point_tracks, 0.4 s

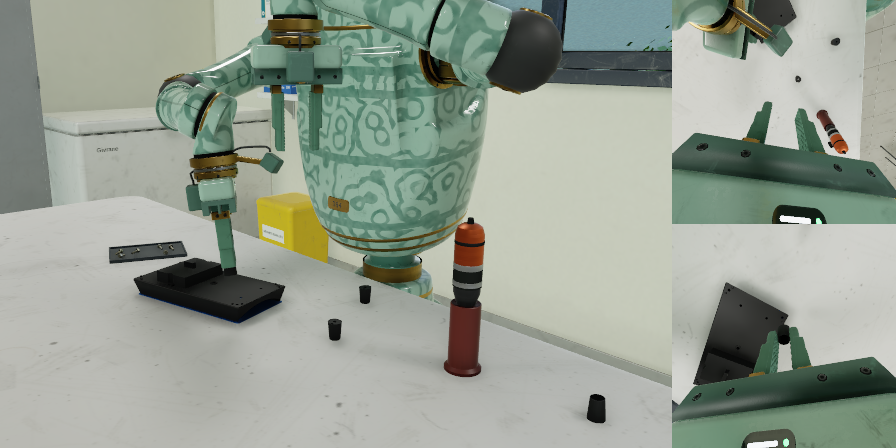R -160 50 964, 11 98 17, 14 16 -98, 17. L -51 -109 853, 0 97 26, 98 -5 20, 34. Base. Camera 395, 0 -97 -25
0: (215.7, 176.2, 0.944)
1: (227.4, 254.2, 0.982)
2: (226.9, 259.3, 0.946)
10: (294.9, 44.8, 0.822)
11: (316.4, 139.4, 0.858)
12: (275.7, 140.4, 0.848)
base: (0.000, 0.000, 0.000)

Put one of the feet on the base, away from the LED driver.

0: (220.9, 190.3, 0.932)
1: (225.7, 268.1, 0.971)
2: (227.1, 272.2, 0.952)
10: (294.8, 45.0, 0.822)
11: (316.7, 139.5, 0.858)
12: (276.1, 140.7, 0.848)
